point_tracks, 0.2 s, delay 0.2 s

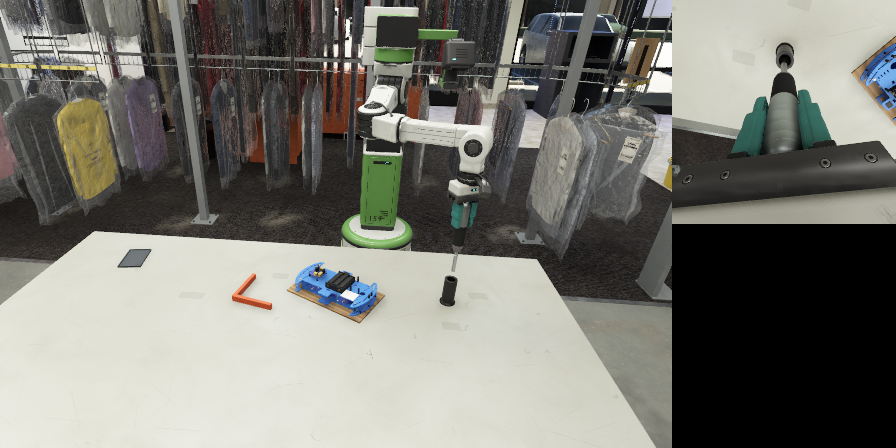R 356 -6 1167, -2 89 47, -94 14 -31, 31. Base. Camera 810, 2 -89 -46
0: (468.1, 181.1, 1.111)
1: (468.7, 219.5, 1.175)
2: (453.4, 222.1, 1.159)
base: (0.000, 0.000, 0.000)

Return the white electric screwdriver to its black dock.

0: (467.0, 185.4, 1.117)
1: (463.0, 224.1, 1.175)
2: (457.0, 225.2, 1.169)
